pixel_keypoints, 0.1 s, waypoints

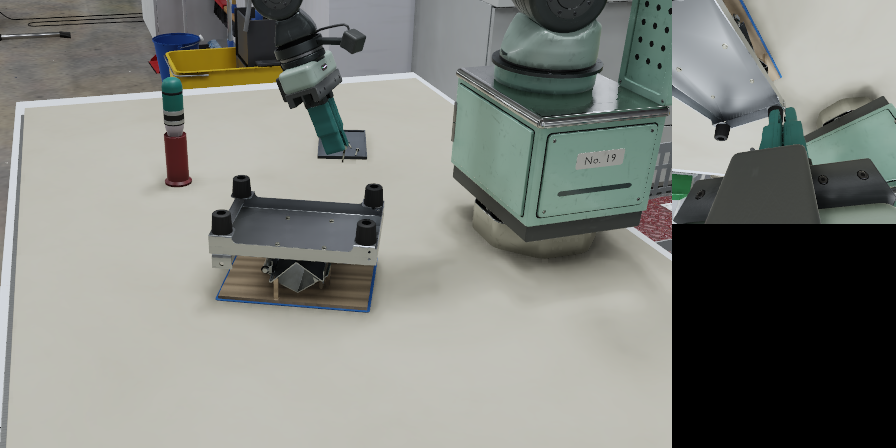R -1 -117 1166, 35 89 31, 33 -42 84, 6. Camera 591, 2 -89 -45

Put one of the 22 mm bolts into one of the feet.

R474266487507386484512379480
